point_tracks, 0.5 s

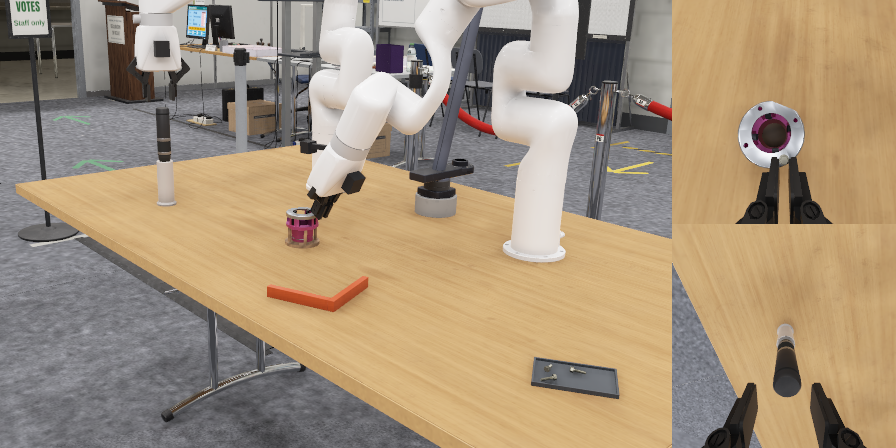R -416 -314 1805, -2 96 28, 91 -10 40, 50. L -28 -37 1563, -35 72 60, 71 -22 67, 8. Camera 510, 2 -96 -29
0: (156.3, 37.7, 1.771)
1: (143.8, 90.4, 1.791)
2: (173.4, 89.5, 1.819)
10: (342.1, 159.6, 1.491)
11: (326.5, 203.3, 1.573)
12: (316.5, 206.1, 1.554)

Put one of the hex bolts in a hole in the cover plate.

10: (342.1, 159.9, 1.491)
11: (329.1, 202.9, 1.578)
12: (313.9, 207.3, 1.549)
